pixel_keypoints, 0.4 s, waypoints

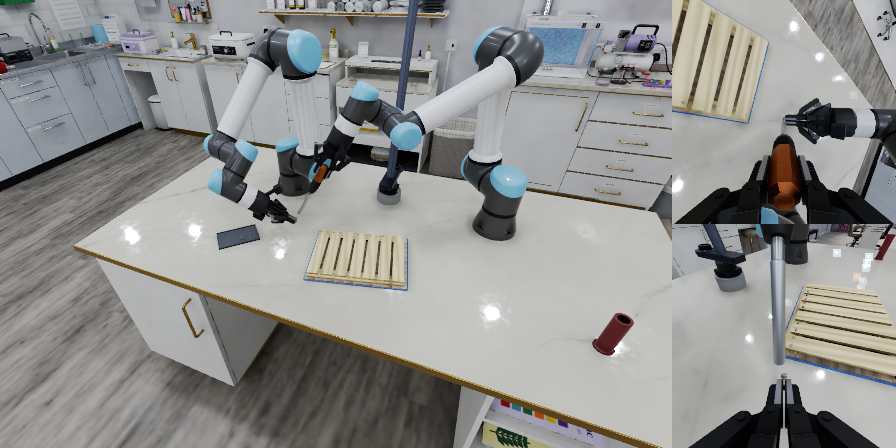R -164 -20 1233, 79 43 44, 12 59 -80, 2. L -43 -177 1141, -47 75 46, -87 -31 -37, 29. Camera 805, -3 -80 -60

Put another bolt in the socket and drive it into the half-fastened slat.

R423471505454489497454491504 L503372500483415503491421497
